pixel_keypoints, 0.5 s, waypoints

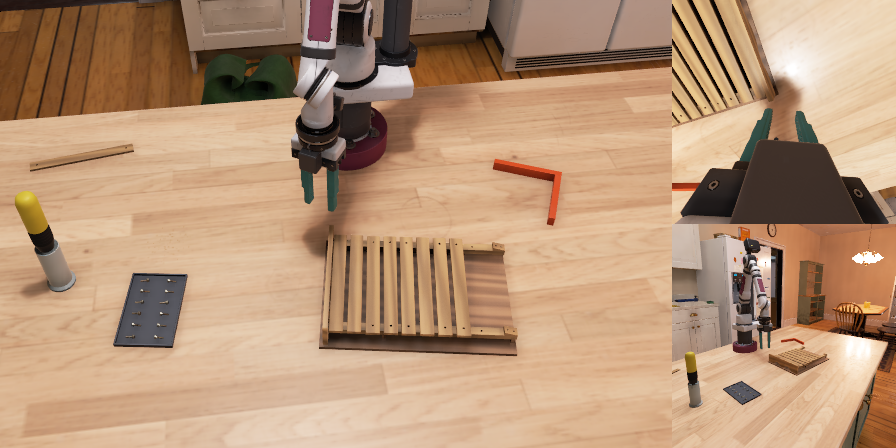R -27 -42 1257, 1 69 73, -90 -30 31, 34. Camera 995, 0 -68 -74

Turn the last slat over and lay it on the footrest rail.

R391326556407414550389392557
